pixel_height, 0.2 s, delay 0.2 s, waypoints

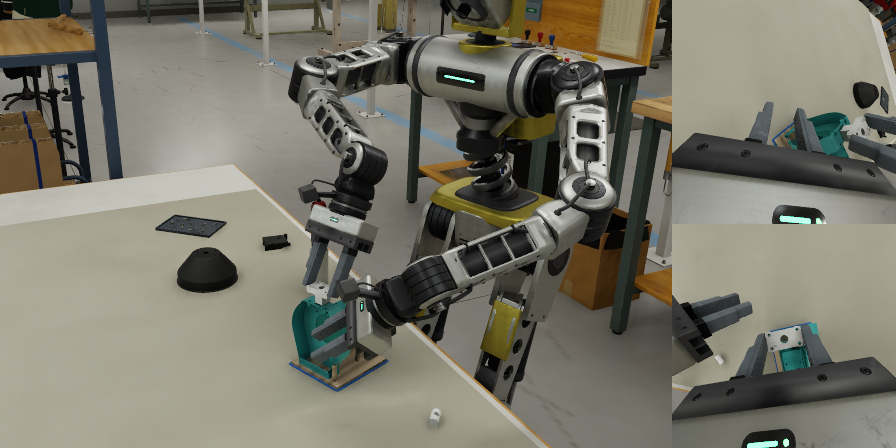R -19 557 1099, -32 88 -34, -71 1 70, 47. L -19 605 994, -72 64 26, -1 -39 92, 30. Base. Camera 724, 0 38 93, 100 -1 0

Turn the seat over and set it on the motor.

R321284166499500495490 L320343119 B500500500
